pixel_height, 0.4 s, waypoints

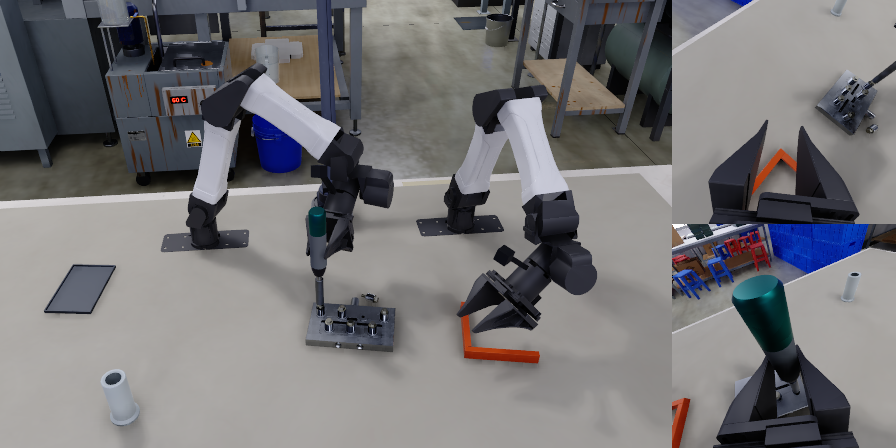R -42 672 860, -27 42 -87, -96 -1 30, 30. L 220 737 751, -69 64 -35, -44 1 90, 40. Camera 847, -1 58 81, 100 1 0

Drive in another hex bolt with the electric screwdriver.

R317249178499501499491 L469319109499501499500
